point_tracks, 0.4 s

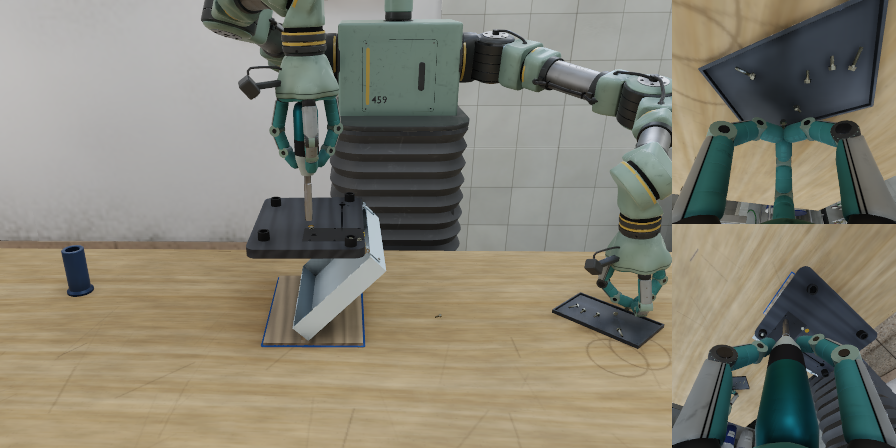R -37 -94 826, 4 92 38, -11 -38 92, 22, tips 0 -19 146, 20 12 147, -13 9 146. L 508 144 965, 17 89 42, -76 -15 63, 0, tips 0 8 131, 7 -5 131, -7 -4 130. Base. Camera 515, -1 -93 -37
0: (304.8, 74.4, 0.780)
1: (310.4, 162.8, 0.806)
2: (308.4, 154.9, 0.845)
3: (0.000, -0.019, 0.146)
4: (0.020, 0.012, 0.147)
5: (-0.013, 0.009, 0.146)
10: (637.2, 245.9, 0.915)
11: (627.0, 306.1, 0.972)
12: (639.9, 309.0, 0.959)
13: (0.000, 0.008, 0.131)
14: (0.007, -0.005, 0.131)
15: (-0.007, -0.004, 0.130)
base: (0.000, 0.000, 0.000)

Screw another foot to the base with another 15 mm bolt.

0: (318.4, 72.1, 0.783)
1: (322.7, 158.8, 0.816)
2: (321.8, 153.7, 0.842)
3: (0.000, 0.007, 0.131)
4: (-0.012, -0.009, 0.123)
5: (0.016, -0.009, 0.122)
10: (636.4, 236.3, 0.910)
11: (625.8, 297.6, 0.967)
12: (638.6, 300.4, 0.954)
13: (0.000, 0.007, 0.131)
14: (0.004, -0.002, 0.129)
15: (-0.005, -0.003, 0.129)
